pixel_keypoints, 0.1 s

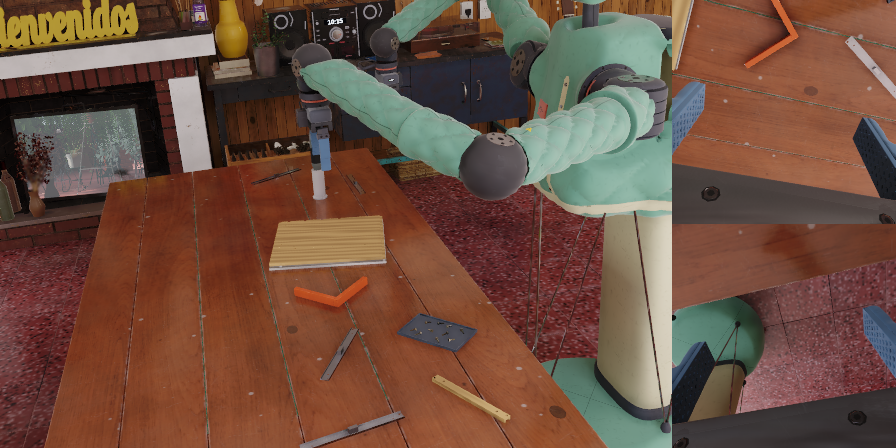R 163 -350 2357, 8 92 39, -19 -37 91, 110. L -33 -150 1709, 8 92 39, 19 37 -91, 110. Camera 1659, -8 -92 -39

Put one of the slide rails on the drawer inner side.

R548272501 L479321500
